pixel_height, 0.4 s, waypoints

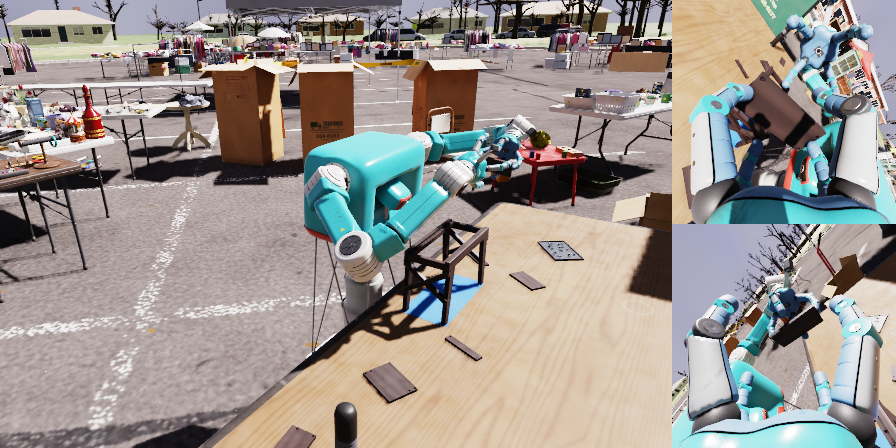R 396 333 1249, 60 0 80, 0 100 0, 120, tips 0 -67 123, 67 0 123, 0 67 123, -67 0 123. L 467 368 1351, -57 32 -76, -9 -94 -33, 80, tips 0 47 123, 50 0 123, 0 -46 123, -50 0 123. Base. Camera 722, -1 38 93, 100 2 0

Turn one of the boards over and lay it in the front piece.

R482160389500500500501t500500499i500500500m500500500r500500500 L494159370485501505501t500501500i459500489m500500500r540500489 B500500500
